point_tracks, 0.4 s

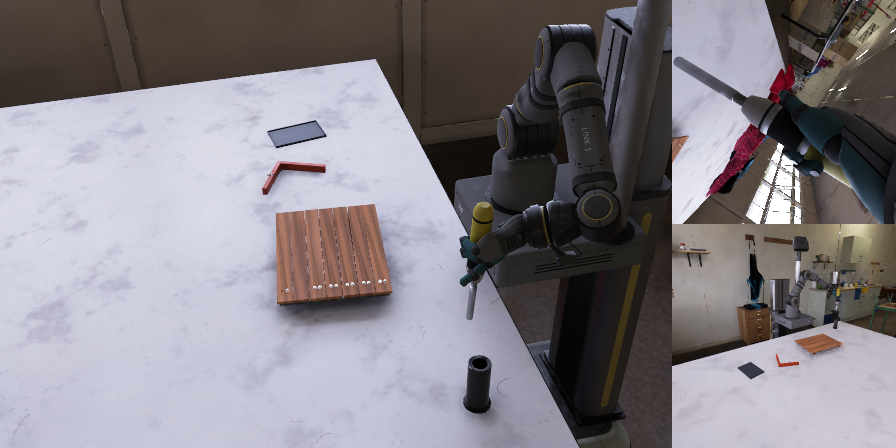R 191 27 1173, -61 -11 78, -73 46 -51, 0, tips 57 80 65, 17 26 62, 4 23 52. Base. Camera 1802, -6 -80 -59
0: (517.5, 251.1, 1.079)
1: (460.5, 237.5, 1.178)
2: (452.3, 243.4, 1.168)
3: (0.057, 0.080, 0.065)
4: (0.017, 0.026, 0.062)
5: (0.004, 0.023, 0.052)
base: (0.000, 0.000, 0.000)

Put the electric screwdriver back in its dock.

0: (550.2, 270.2, 1.075)
1: (485.7, 261.2, 1.170)
2: (478.9, 268.2, 1.159)
3: (0.054, 0.080, 0.067)
4: (0.018, 0.025, 0.057)
5: (0.004, 0.027, 0.049)
